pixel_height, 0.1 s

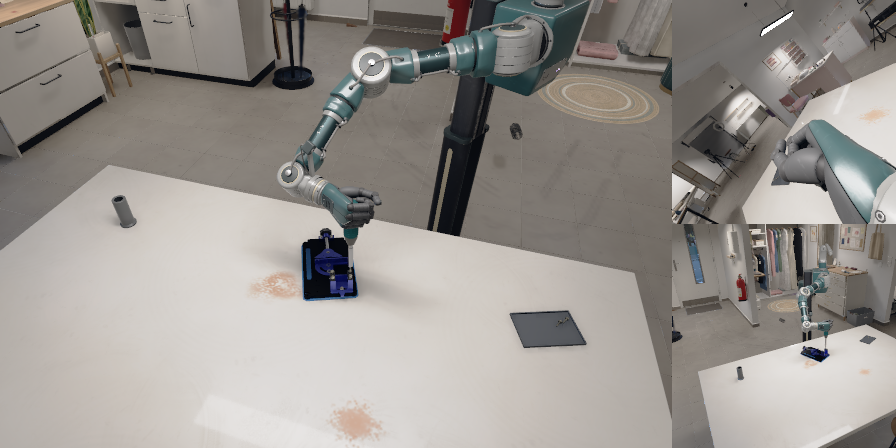R 103 612 751, 99 10 5, 6 -3 -100, 0, tips 35 65 102, 21 41 65, 6 36 69, -9 31 66, -21 29 65. Base. Camera 886, 0 66 75, 100 0 0

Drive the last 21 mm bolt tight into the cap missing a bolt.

R382204274500500501500t500500500i498507493m500507487r498513487l499510484 B500500500
